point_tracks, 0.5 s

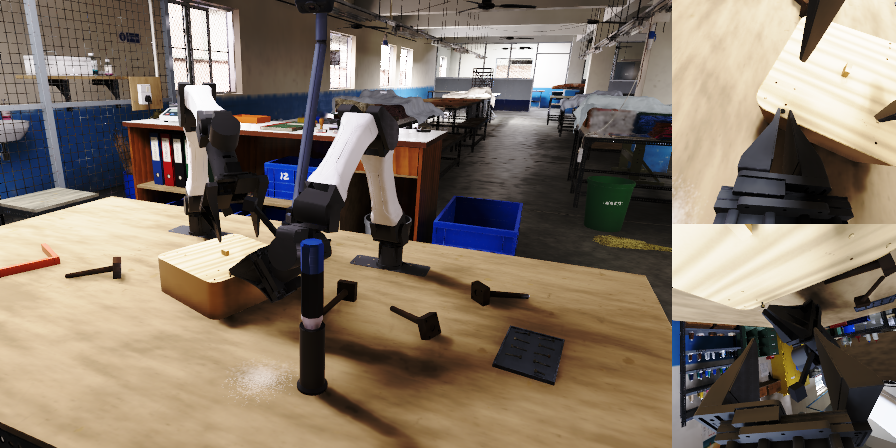R -198 20 944, 34 84 -43, 88 -12 47, 74. L -195 88 912, -77 48 43, 41 -15 90, 11. Camera 1220, 2 -95 -30
0: (223.2, 185.4, 0.995)
1: (214.1, 236.0, 0.922)
2: (259.3, 230.0, 0.966)
10: (279.1, 239.7, 0.861)
11: (240.0, 266.0, 0.926)
12: (230.4, 269.9, 0.898)

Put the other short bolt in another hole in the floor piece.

0: (223.2, 185.5, 0.995)
1: (214.1, 236.1, 0.922)
2: (259.3, 230.1, 0.966)
10: (295.2, 219.9, 0.839)
11: (254.4, 251.9, 0.901)
12: (244.3, 254.8, 0.869)
